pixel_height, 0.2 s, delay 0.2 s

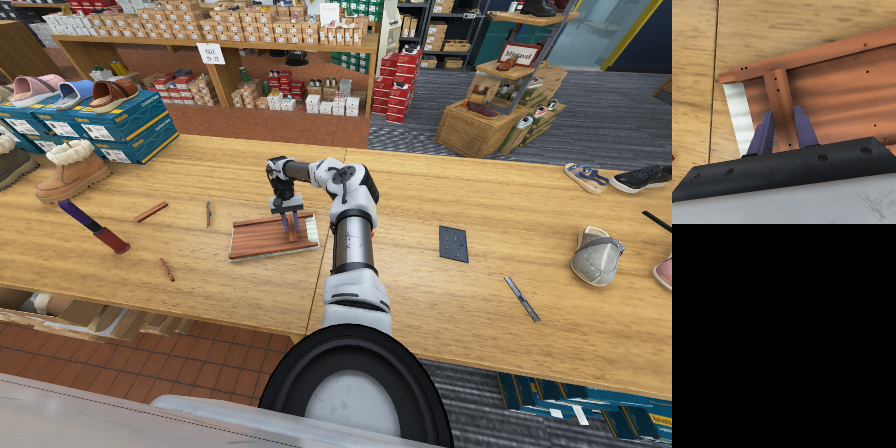R -164 646 528, 9 92 -37, -98 2 -19, 28. Base. Head 9 50. Camera 687, 0 77 64, 100 0 0

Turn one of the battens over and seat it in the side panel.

R291227039501500500472 B500500500
